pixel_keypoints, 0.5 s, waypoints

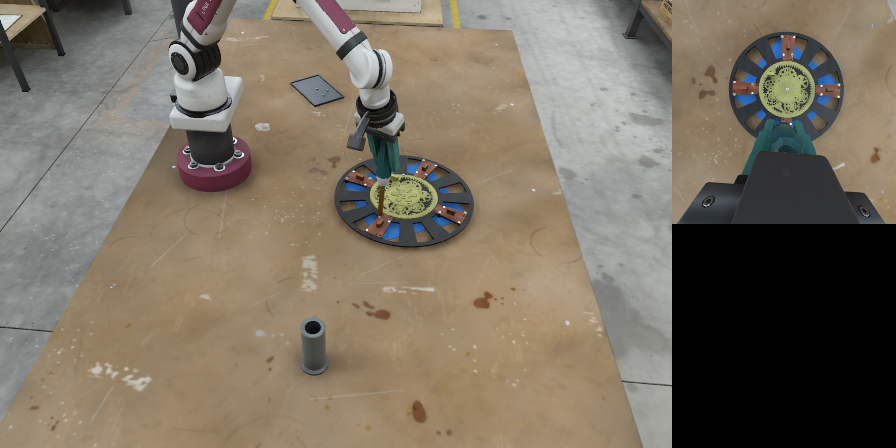R 99 -123 1068, 18 51 84, 81 40 -42, 28. Camera 1563, 0 -72 -69

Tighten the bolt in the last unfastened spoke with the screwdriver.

R542348503545405497553411508
